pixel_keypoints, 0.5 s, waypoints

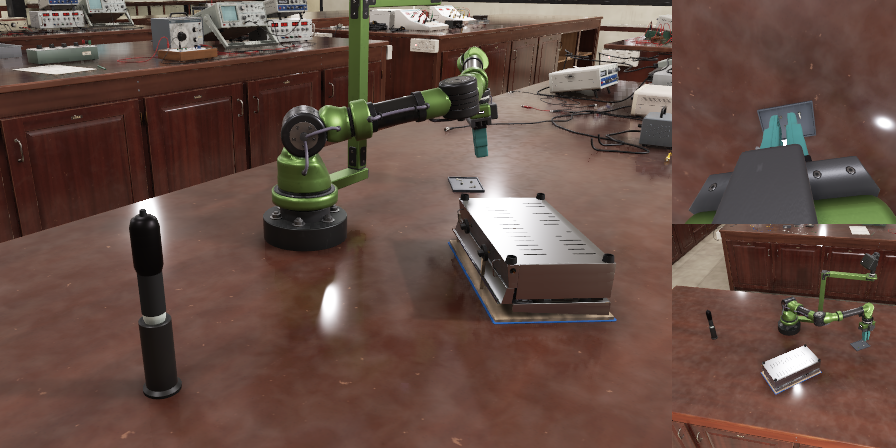R 363 -182 1579, 17 92 34, -5 36 -93, 12. Camera 479, 0 -94 -35

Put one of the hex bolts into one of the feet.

R635340525627411512635412514
